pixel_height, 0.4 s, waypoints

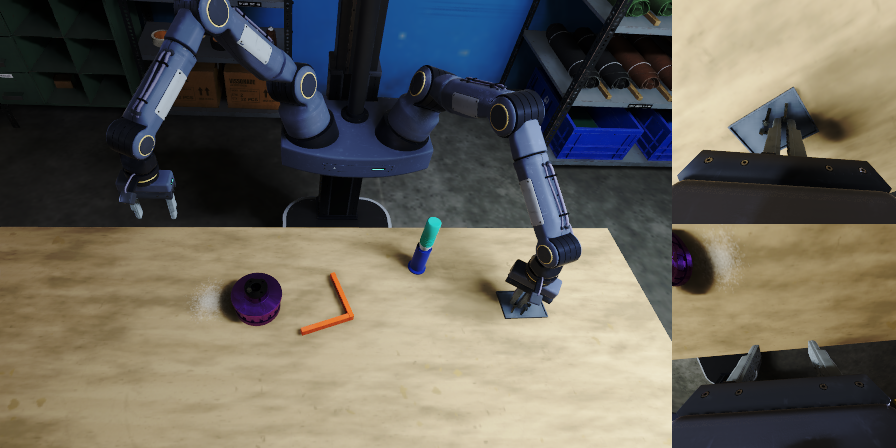R -358 835 693, 0 100 0, -100 0 -5, 68. L 544 967 572, 0 100 1, -85 0 53, 8. Base. Camera 987, 6 77 63, 100 -8 0

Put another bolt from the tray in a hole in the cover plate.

R155212152500500499500 L521289074499498500492 B500500500
